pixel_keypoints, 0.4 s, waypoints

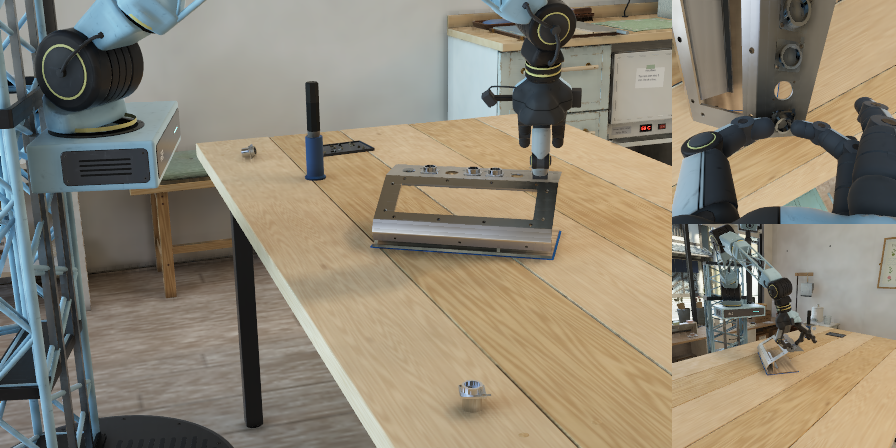R 365 -103 1766, 9 83 55, 18 -55 81, 19, tips 0 -24 158, 30 100 174, 0 18 160, -30 100 174. Camera 579, -3 -95 -31

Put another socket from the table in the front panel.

R704329501702424504702414498t500503499i500500500m500495497r500500500
